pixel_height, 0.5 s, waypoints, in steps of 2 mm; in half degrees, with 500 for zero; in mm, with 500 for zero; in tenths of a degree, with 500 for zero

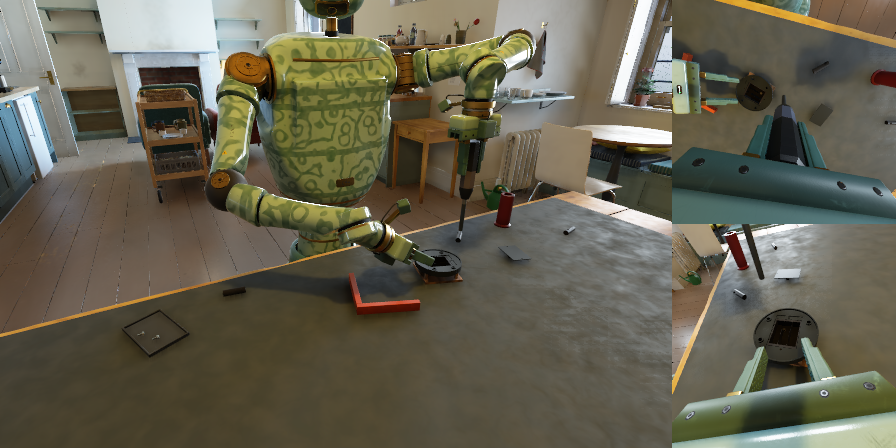R 193 434 772, 76 54 36, 46 -6 -88, 48. L 307 249 853, 0 100 -1, 90 0 44, 32. Base. Camera 1252, 0 41 91, 100 1 0

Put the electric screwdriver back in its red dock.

R354256415447460520532 L498146514500500500468 B500500500
